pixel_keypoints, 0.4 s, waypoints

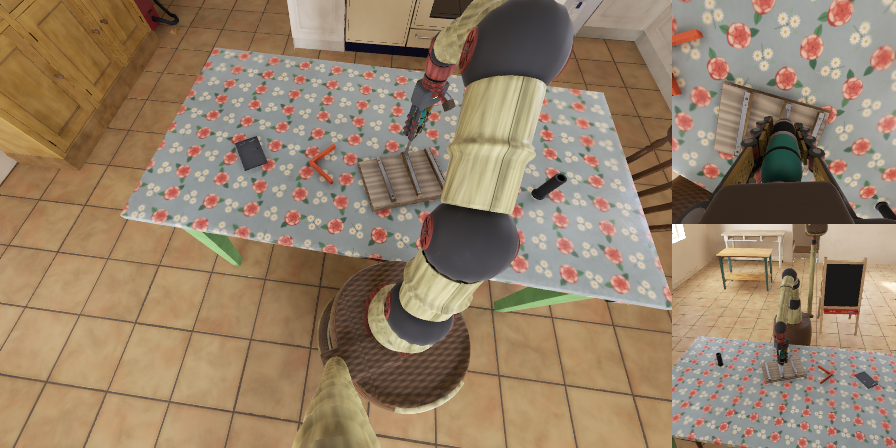R 272 -324 899, -1 41 91, 86 -46 22, 34. Base. Camera 1623, 0 -40 -92

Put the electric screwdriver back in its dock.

R589315499575360504579357495 B500500500
